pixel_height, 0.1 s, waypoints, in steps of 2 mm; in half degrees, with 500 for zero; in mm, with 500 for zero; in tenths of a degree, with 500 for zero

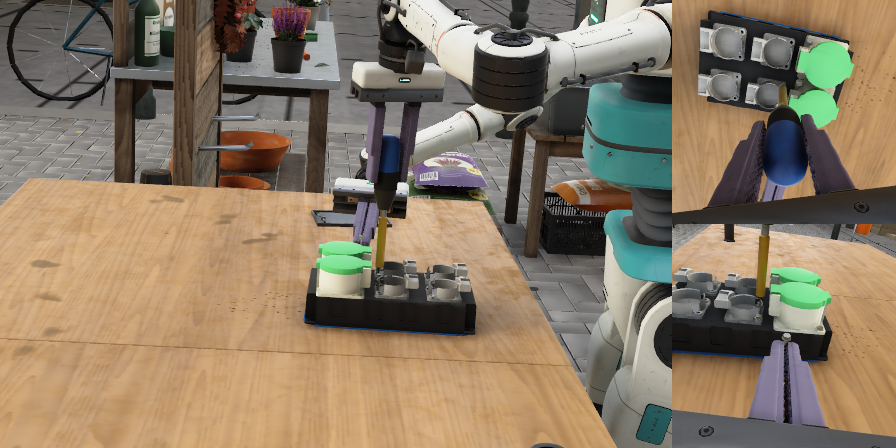R 73 538 1773, -12 31 -94, -99 0 13, 3. L 99 385 1643, -4 99 12, -95 0 -31, 36. Base. Camera 1363, 2 27 96, 100 -6 0

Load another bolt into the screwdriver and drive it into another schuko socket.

R360243412500500500497 L387162497500501500490 B500500500
